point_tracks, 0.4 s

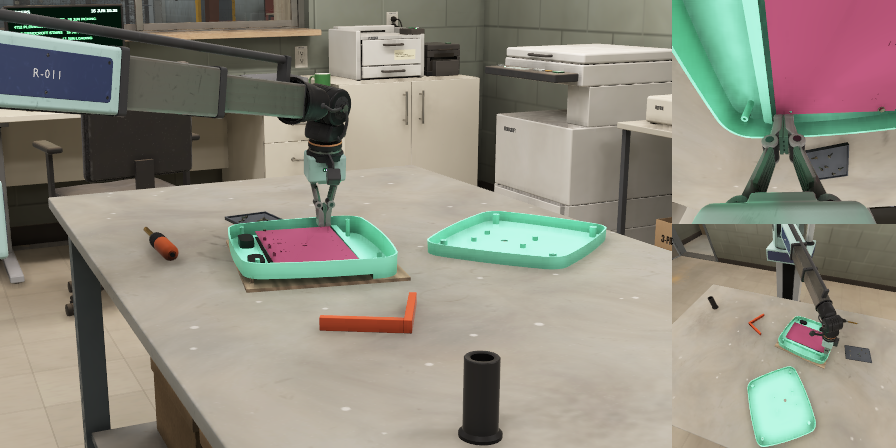R -24 -9 1883, -3 92 38, -97 6 -21, 0. Base. Camera 473, -1 -97 -23
0: (323.8, 159.1, 1.837)
1: (327.6, 217.9, 1.885)
2: (317.4, 218.5, 1.881)
base: (0.000, 0.000, 0.000)

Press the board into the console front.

0: (323.6, 160.3, 1.838)
1: (327.4, 219.1, 1.885)
2: (317.2, 219.7, 1.881)
base: (0.000, 0.000, 0.001)
